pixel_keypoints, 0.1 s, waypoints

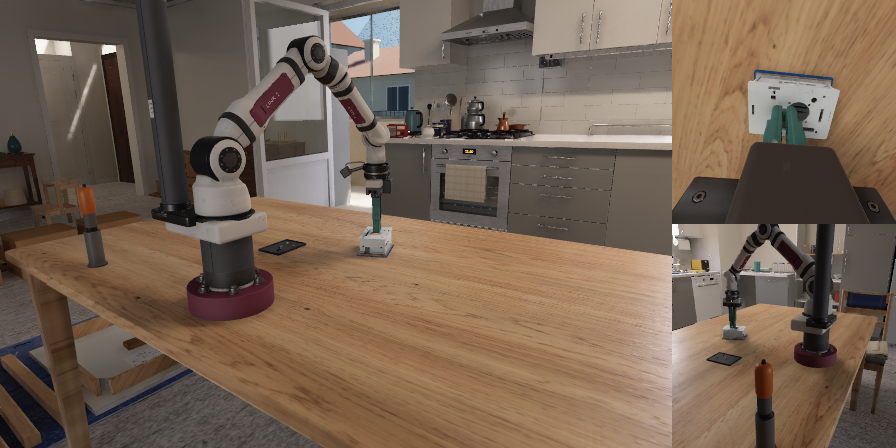R 111 9 1197, 4 95 30, -29 30 -91, 4. Camera 372, -3 -97 -25

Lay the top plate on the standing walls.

R539439501540503497539505504
